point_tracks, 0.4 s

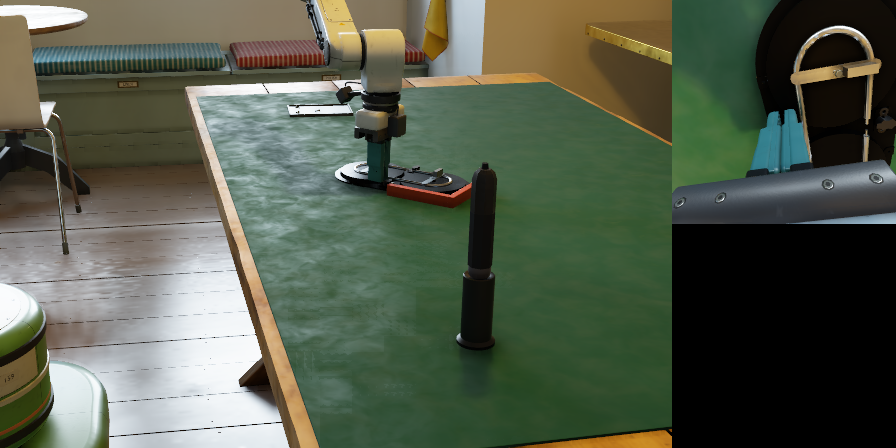R 76 -92 1875, -2 94 35, 55 -28 79, 5. Base. Camera 578, 0 -94 -34
0: (379.4, 108.2, 1.833)
1: (373.5, 174.2, 1.865)
2: (380.5, 170.9, 1.885)
base: (0.000, 0.000, 0.000)

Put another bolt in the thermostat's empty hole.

0: (378.9, 109.5, 1.833)
1: (373.1, 175.5, 1.866)
2: (380.0, 172.1, 1.885)
